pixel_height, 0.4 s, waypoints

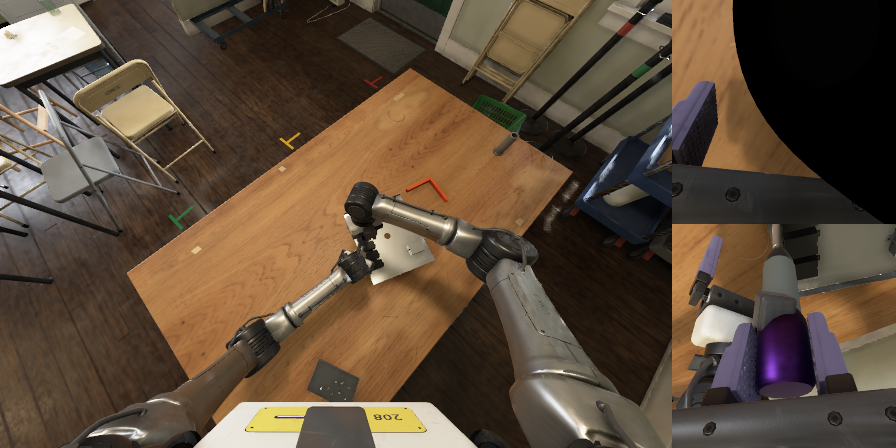R 93 675 223, 16 96 -22, 93 -7 37, 36. L 77 819 174, 14 94 31, 90 0 -43, 94. Base. Head 0 69. Camera 883, 0 93 36, 100 0 0

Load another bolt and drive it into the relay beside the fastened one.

R365236206502500498465 L356260064500500500500 B500500500
